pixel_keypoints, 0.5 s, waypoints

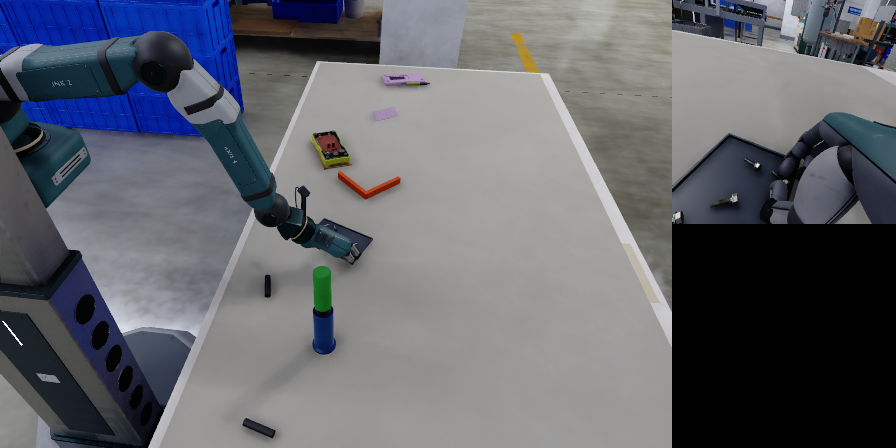R 24 76 1113, 29 39 87, 84 33 -43, 2, tips 19 32 106, 19 55 108, 6 43 74. Base. Camera 1551, 0 -75 -66

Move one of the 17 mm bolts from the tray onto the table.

R494517501506543499511546502t500506498i501494496m500500497 B500500500
